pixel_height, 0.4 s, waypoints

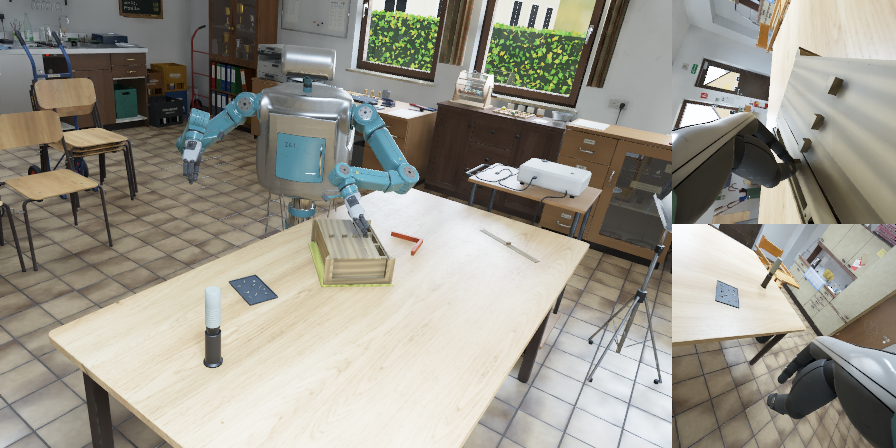R -458 631 1713, 1 100 0, -13 0 -99, 10, tips 15 29 124, 15 64 125, 6 44 75. L 172 720 1577, 51 86 3, -17 7 98, 0, tips 14 -41 123, 17 -51 123, 7 -44 66. Base. Camera 841, 4 40 91, 100 -10 0

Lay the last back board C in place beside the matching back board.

R192178210500500500499t500500500i500500500m500500499 L364233116501500500511t501513501i498487502m500501508 B500500500
